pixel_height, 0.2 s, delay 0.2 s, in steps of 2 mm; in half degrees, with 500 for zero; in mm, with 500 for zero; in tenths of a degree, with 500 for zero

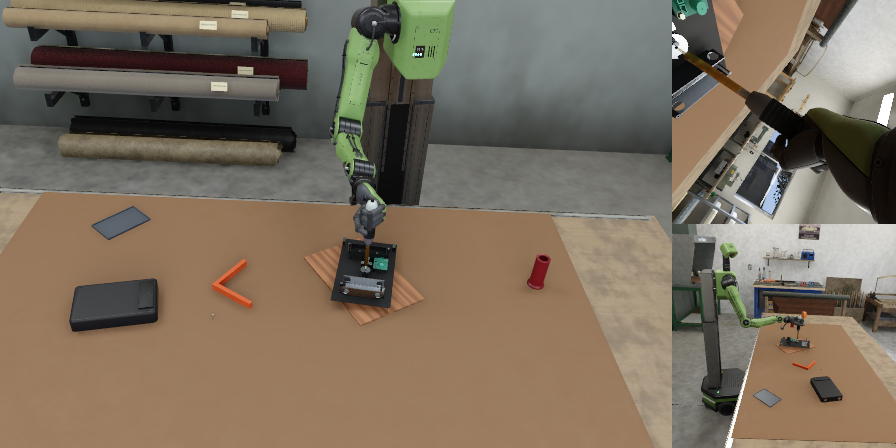R 96 962 1265, -53 6 -84, 85 4 -53, 0, tips 35 64 103, 20 38 67, 6 37 66, -10 36 60. Base. Camera 1953, 3 60 80, 100 -4 0

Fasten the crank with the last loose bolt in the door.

R356227494500500500500t499501500i500507491m500510493r499508494 B500500500
